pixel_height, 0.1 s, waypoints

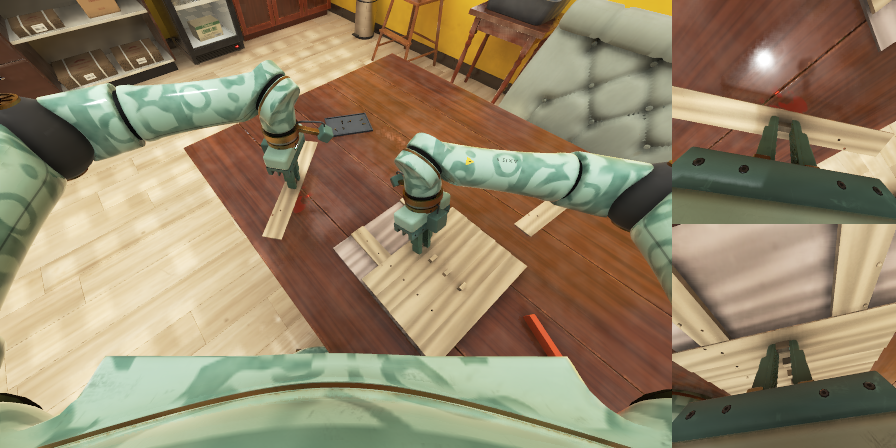R 194 464 213, 23 92 -30, 80 0 61, 17. L -104 419 367, 0 100 0, -21 1 -98, 17. Base. Head 0 60. Camera 500, 0 87 50, 100 0 0

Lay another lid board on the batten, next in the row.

R420244034498500499492 L293179080500500500493 B500500500 E497499
